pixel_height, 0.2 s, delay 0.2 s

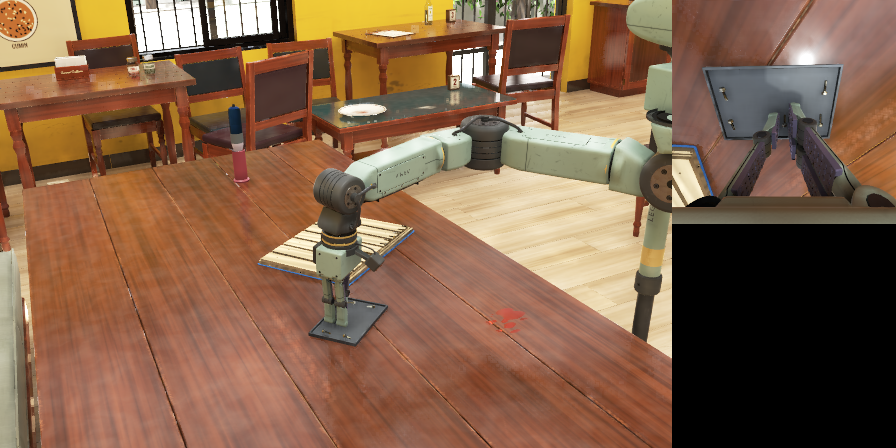R -27 668 1147, -5 100 3, -47 0 -88, 11. Base. Camera 690, -2 39 92, 100 5 0

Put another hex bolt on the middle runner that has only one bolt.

R338313019500500500489 B500500500
